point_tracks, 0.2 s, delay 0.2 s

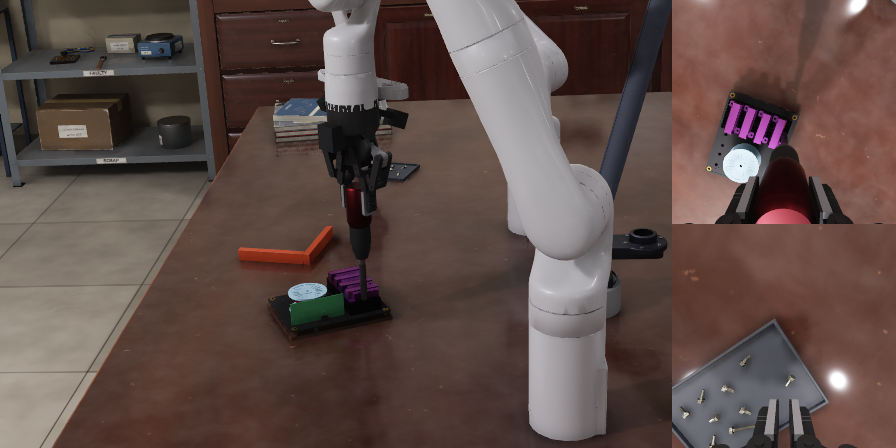R 54 -176 2372, 7 93 36, -53 -27 80, 8. L 33 -42 1642, 7 93 37, 63 25 -73, 38. Camera 1524, -7 -93 -36
0: (357.2, 84.8, 2.329)
1: (364.4, 141.4, 2.361)
2: (357.1, 138.6, 2.384)
10: (352.1, 115.8, 1.597)
11: (370.1, 199.1, 1.621)
12: (344.7, 190.2, 1.663)

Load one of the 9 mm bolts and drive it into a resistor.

0: (357.2, 84.6, 2.329)
1: (361.7, 141.8, 2.359)
2: (359.4, 138.0, 2.386)
10: (352.6, 122.3, 1.599)
11: (368.6, 204.5, 1.626)
12: (347.5, 196.9, 1.661)
